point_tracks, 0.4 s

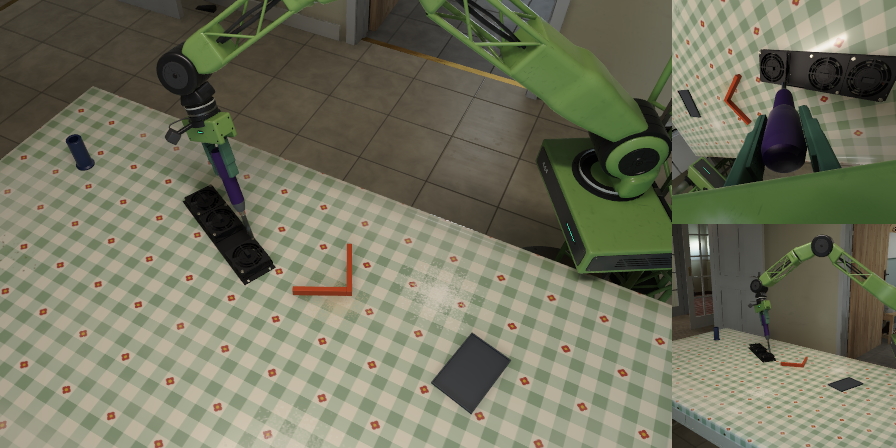R -239 -109 1242, 24 83 50, -76 -16 63, 37. Base. Camera 1084, 0 -63 -78
0: (206.9, 123.1, 1.182)
1: (234.9, 174.7, 1.224)
2: (218.2, 172.0, 1.261)
base: (0.000, 0.000, 0.000)

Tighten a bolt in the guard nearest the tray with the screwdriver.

0: (203.3, 119.7, 1.194)
1: (230.8, 170.7, 1.233)
2: (217.6, 169.7, 1.264)
